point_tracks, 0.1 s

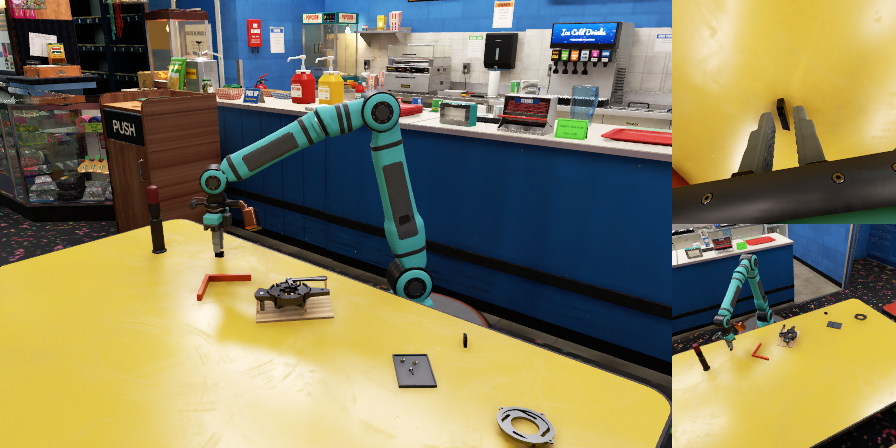R -378 74 1714, -1 95 32, 14 -31 94, 20. Base. Camera 1424, 0 -95 -33
0: (215.2, 210.4, 1.676)
1: (215.3, 248.3, 1.696)
2: (219.6, 243.9, 1.733)
base: (0.000, 0.000, 0.000)

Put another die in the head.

0: (215.2, 210.5, 1.676)
1: (216.4, 247.3, 1.705)
2: (218.5, 245.1, 1.724)
